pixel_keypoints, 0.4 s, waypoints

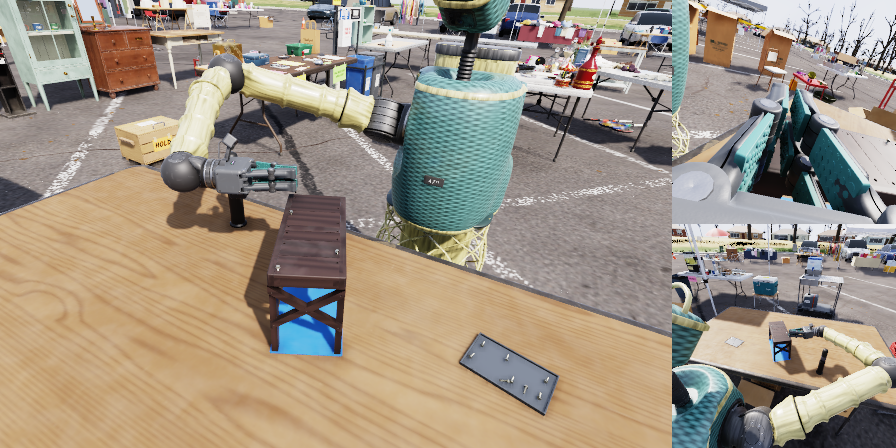R -101 -98 774, 100 6 -4, -7 52 -85, 6. Base. Camera 564, 5 -85 -53

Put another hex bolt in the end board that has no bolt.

R397430505453431502451437509 B500500500
